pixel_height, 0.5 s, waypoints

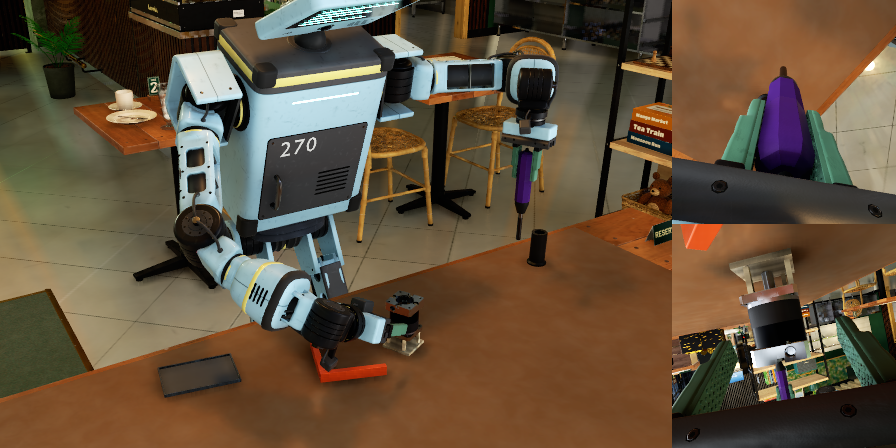R 85 781 1287, 51 44 74, -82 0 57, 84. L 431 598 1634, -2 100 -2, -82 0 58, 32. Camera 870, 0 40 91, 100 1 0

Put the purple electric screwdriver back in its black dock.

R347291169500500500500 L543168259500516500494
